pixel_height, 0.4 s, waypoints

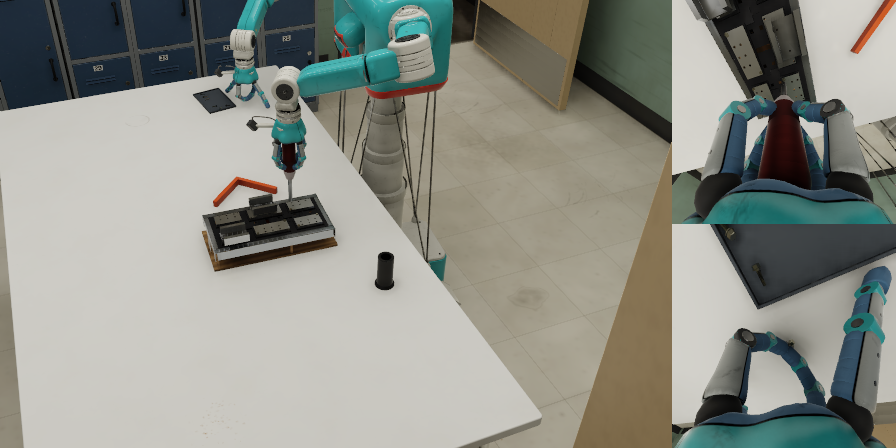R -292 1222 2269, 0 100 0, 60 0 80, 0, tips 0 -4 111, 91 0 113, 0 5 111, -90 0 113. L -109 1020 1573, -1 100 1, -72 -1 69, 26, tips 0 20 122, 20 0 122, 0 -19 122, -19 0 122. Base. Camera 1233, 0 61 79, 100 -1 0

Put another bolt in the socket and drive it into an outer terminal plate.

R246096022t500504497i501500499m500494495r502500502 L289161214500500500485t502471481i460504467m509536473r531505479 B500500500
